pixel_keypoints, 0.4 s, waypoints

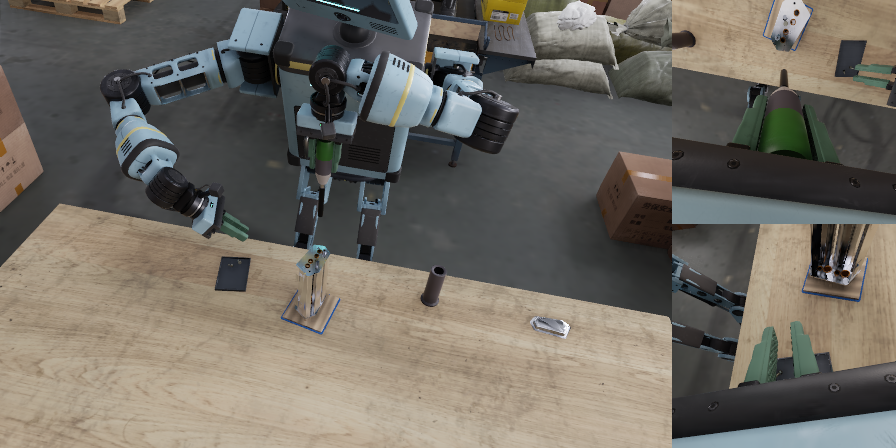R -227 21 1222, 70 49 52, 6 68 -73, 16. L -25 -126 1054, -7 73 67, -97 -20 11, 36. Base. Camera 1007, 8 -74 -67

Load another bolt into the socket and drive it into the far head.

R374469516400513528396530524 L491332500476405499498411500 B500500500
